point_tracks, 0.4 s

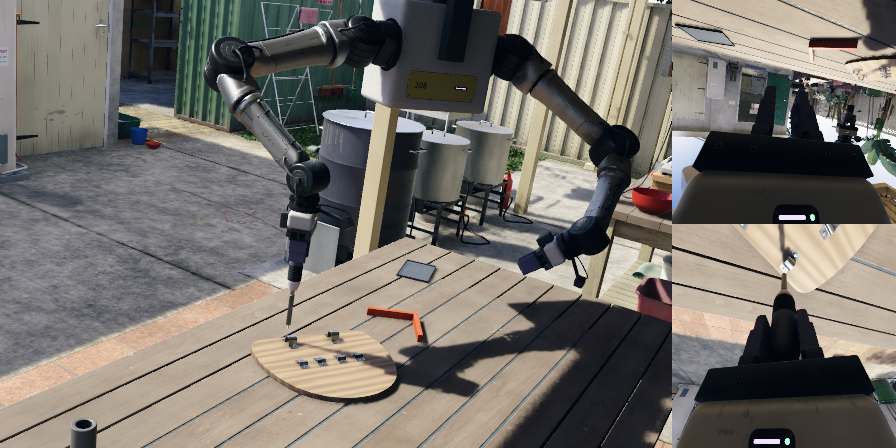R -83 65 1664, -14 94 30, -13 29 -95, 31. L 476 103 1896, -77 43 46, -40 23 -89, 22. Base. Camera 801, 13 -94 -30
0: (304.4, 200.7, 1.628)
1: (299.6, 248.8, 1.688)
2: (295.6, 256.3, 1.640)
10: (568.3, 243.9, 1.841)
11: (523.0, 266.2, 1.877)
12: (525.9, 261.6, 1.915)
base: (0.000, 0.000, 0.000)

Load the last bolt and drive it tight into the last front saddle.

0: (303.8, 209.7, 1.635)
1: (297.9, 259.6, 1.680)
2: (296.3, 262.7, 1.661)
10: (568.3, 243.9, 1.840)
11: (522.9, 266.2, 1.877)
12: (525.9, 261.6, 1.914)
